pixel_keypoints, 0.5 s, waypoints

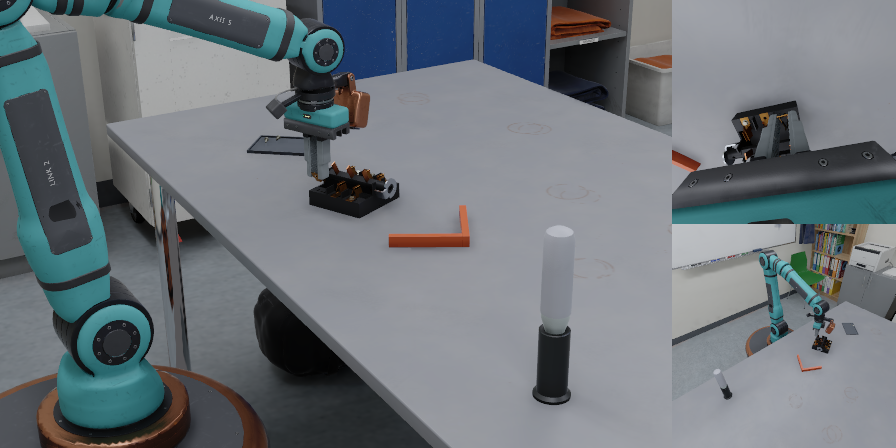R -32 -95 1971, 3 92 40, -78 -23 58, 14. Base. Camera 764, -3 -92 -40

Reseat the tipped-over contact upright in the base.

R471323491479423492467418491
